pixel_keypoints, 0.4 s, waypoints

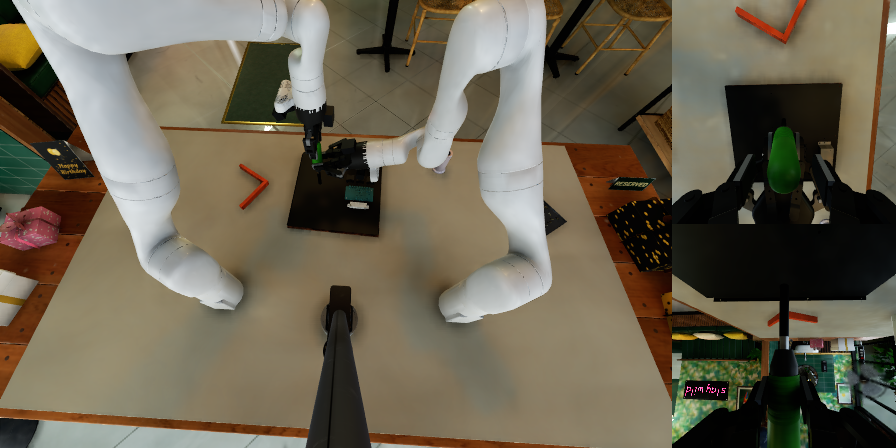R -43 -188 810, -93 3 37, -14 89 -44, 31. L -57 -220 750, 2 45 89, 14 -89 44, 60. Camera 805, 0 -45 -89

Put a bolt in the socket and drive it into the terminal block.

R523397499486397497483413502 L475335523481371520476404521
